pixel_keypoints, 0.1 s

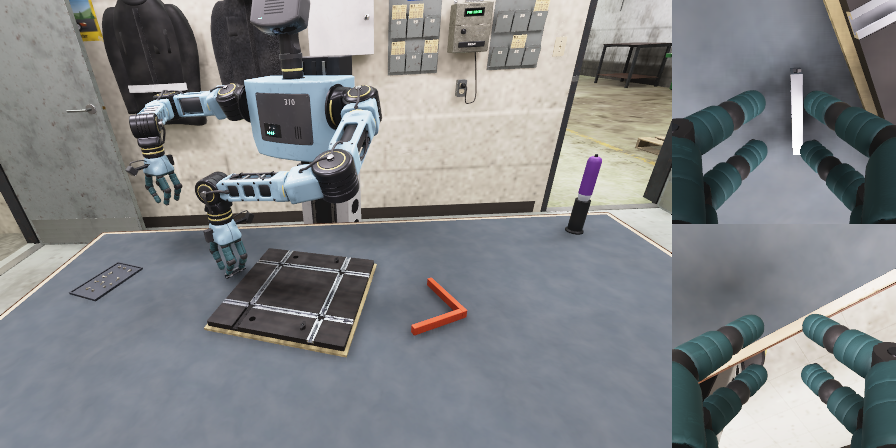R -527 -83 1102, 5 89 46, -86 -19 47, 22, tips 19 -20 131, 19 19 131, -19 20 131, -19 -19 131. L -283 110 953, 5 89 45, 71 29 -64, 23, tips 18 20 131, 19 -19 131, -19 -19 131, -19 19 131. Base. Camera 548, -5 -89 -46

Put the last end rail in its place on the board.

R320404500337461498326457502t500500501i500500500m500500500r500500500 L387500498400564497391554502t500500500i500500500m500499500r500500500 B500500500
